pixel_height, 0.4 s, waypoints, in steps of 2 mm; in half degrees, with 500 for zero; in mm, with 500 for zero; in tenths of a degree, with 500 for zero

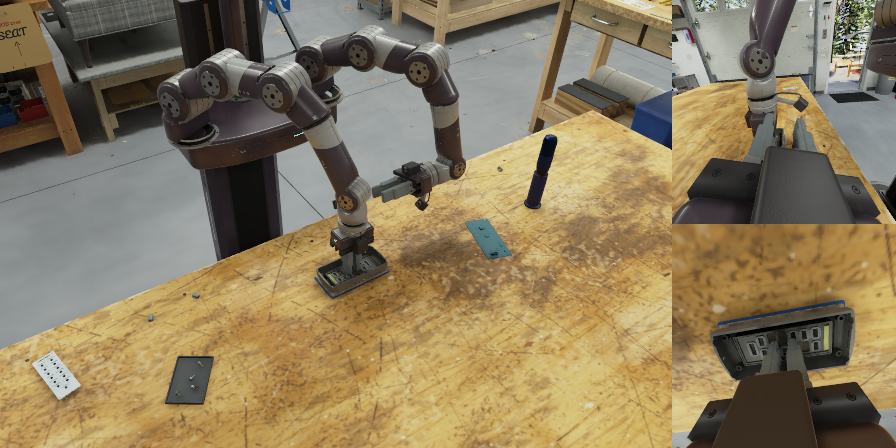R 33 979 994, -1 100 1, -84 0 -54, 13. L 108 835 1099, -84 0 -54, -52 26 81, 30. Base. Camera 1767, 0 65 76, 100 0 0

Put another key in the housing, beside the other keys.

R350265394500501500515 L381193466500500500500
